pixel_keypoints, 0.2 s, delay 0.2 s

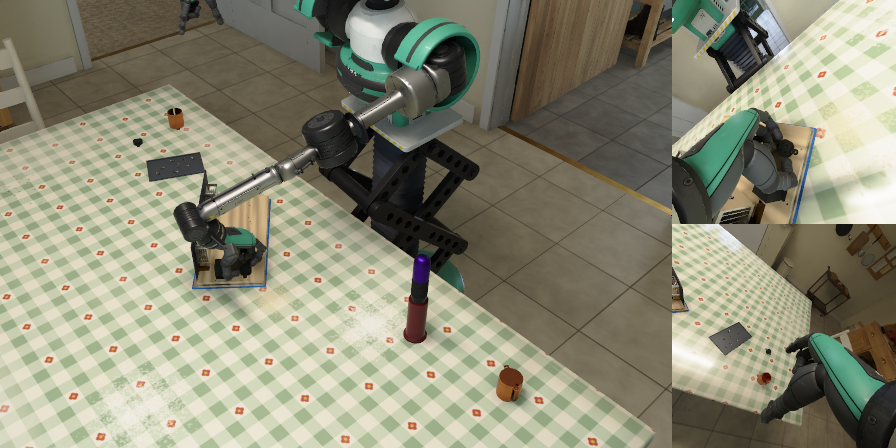R -362 -528 1833, 0 77 64, -83 35 -43, 68, tips 15 -11 123, 15 100 125, 6 43 75, -10 40 66, -22 39 60. L -203 106 1538, 1 77 64, -71 45 -54, 19, tips 16 -23 106, 17 -71 108, 6 -44 74, -10 -40 66, -22 -39 59. Base. Camera 1069, -1 -77 -63

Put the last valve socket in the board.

R346159508363220504342228511t500517497i501479485m500500500r500500500l500500500 L410485490409555489420541491t500500500i500500500m500500500r500499500l500500499 B500500500
